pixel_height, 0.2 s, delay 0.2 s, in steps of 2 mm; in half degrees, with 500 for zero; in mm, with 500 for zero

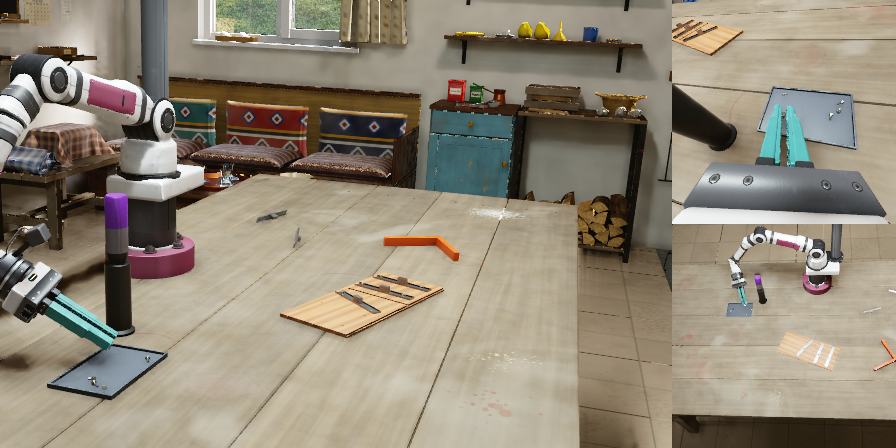R -307 446 1050, 84 55 0, -12 19 -97, 6. Camera 1242, 1 25 97, 100 -4 0

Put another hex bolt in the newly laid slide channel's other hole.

R104339395476501483494
